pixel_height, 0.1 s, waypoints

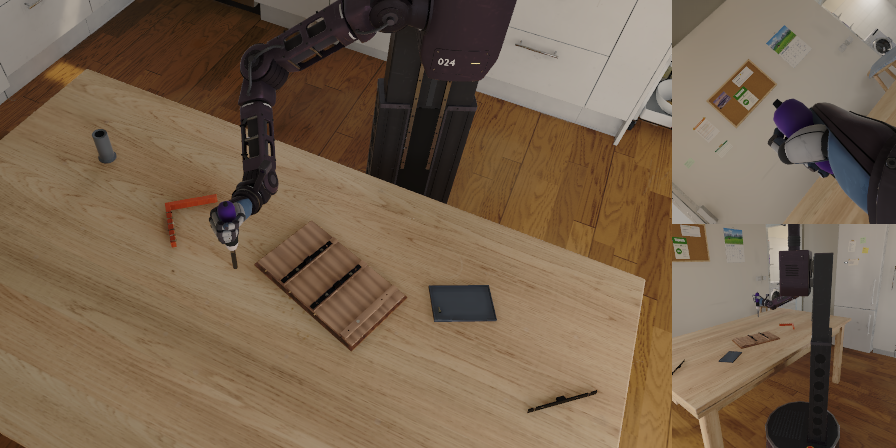R -144 911 675, 32 -16 -94, -94 -17 -29, 0, tips 30 51 88, 17 30 65, 5 29 64, -7 25 61, -18 24 58. Base. Camera 1208, 4 79 62, 100 -6 0

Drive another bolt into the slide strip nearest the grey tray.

R234247260501500499500t498511494i501508478m499508477r499509477l500508479 B500500500
